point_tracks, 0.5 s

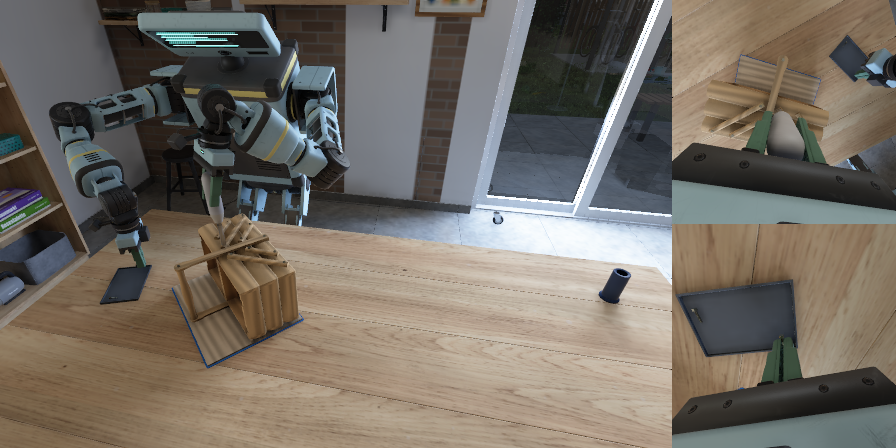R -576 113 1071, 1 84 54, -28 -52 81, 2. L -284 -60 824, -19 89 40, -61 -43 67, 33. Base. Camera 1468, 0 -84 -54
0: (127.2, 227.4, 1.007)
1: (139.4, 263.6, 1.062)
2: (140.6, 259.1, 1.080)
10: (212.9, 144.7, 0.776)
11: (205.5, 192.2, 0.842)
12: (214.3, 201.2, 0.806)
base: (0.000, 0.000, 0.000)

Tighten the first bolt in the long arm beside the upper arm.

0: (127.1, 227.5, 1.006)
1: (139.3, 264.0, 1.061)
2: (140.6, 259.0, 1.081)
10: (213.0, 147.6, 0.778)
11: (208.4, 197.3, 0.833)
12: (211.7, 200.8, 0.820)
